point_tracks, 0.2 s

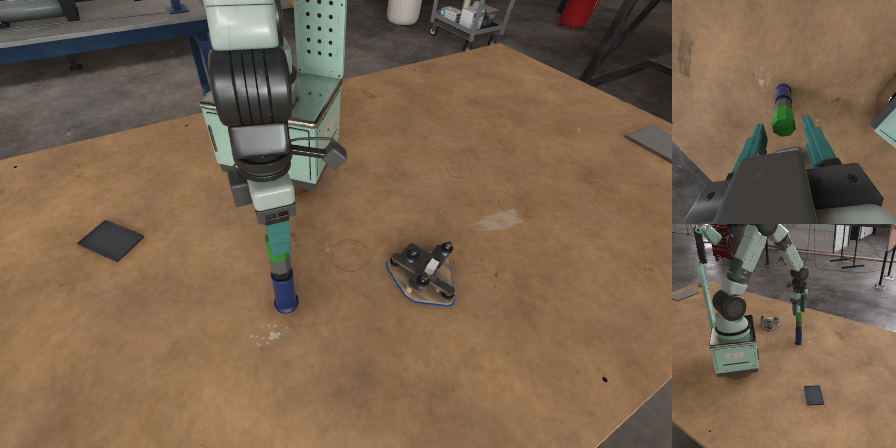R -91 10 511, -3 67 74, -34 -71 62, 52. Camera 605, 3 -67 -75
0: (264.2, 166.6, 0.422)
1: (280.1, 248.1, 0.489)
2: (268.9, 213.3, 0.533)

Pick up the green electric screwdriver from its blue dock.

0: (264.4, 167.9, 0.423)
1: (280.3, 249.0, 0.490)
2: (269.0, 214.2, 0.535)
